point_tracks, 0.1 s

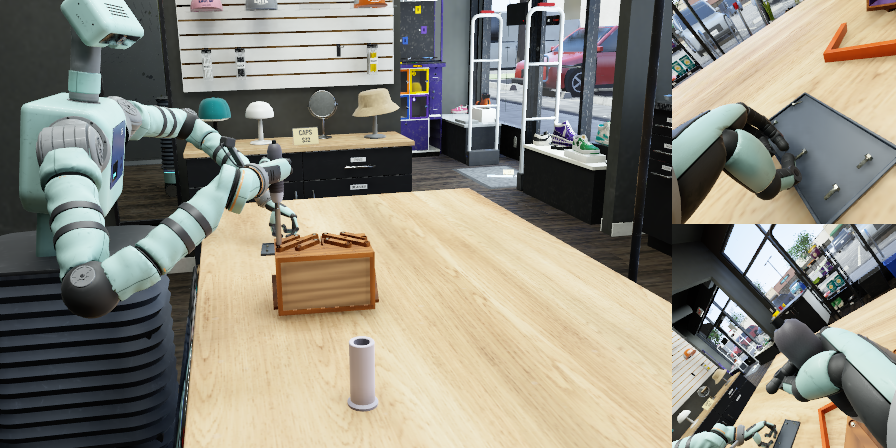R -134 -129 1338, -25 -28 93, 97 -7 23, 0, tips 11 47 97, 17 25 96, 5 35 64. L -144 43 1814, 0 100 -7, -100 0 10, 0, tips 14 -30 90, 15 -49 92, 6 -36 62. Base. Camera 543, -3 -96 -27
0: (279.4, 171.9, 1.226)
1: (264.8, 160.3, 1.335)
2: (274.5, 159.9, 1.340)
3: (0.011, 0.047, 0.097)
4: (0.017, 0.025, 0.096)
5: (0.005, 0.035, 0.064)
10: (283.7, 195.6, 1.822)
11: (279.8, 238.5, 1.815)
12: (286.9, 238.5, 1.813)
13: (0.014, -0.030, 0.090)
14: (0.015, -0.049, 0.092)
15: (0.006, -0.036, 0.062)
base: (0.000, 0.000, 0.000)

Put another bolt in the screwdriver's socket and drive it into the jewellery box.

0: (278.9, 173.6, 1.226)
1: (264.4, 162.1, 1.336)
2: (274.1, 161.6, 1.340)
3: (0.019, 0.057, 0.092)
4: (0.019, 0.017, 0.090)
5: (0.005, 0.035, 0.061)
10: (283.7, 195.6, 1.822)
11: (279.8, 238.5, 1.815)
12: (286.9, 238.4, 1.813)
14: (0.015, -0.048, 0.092)
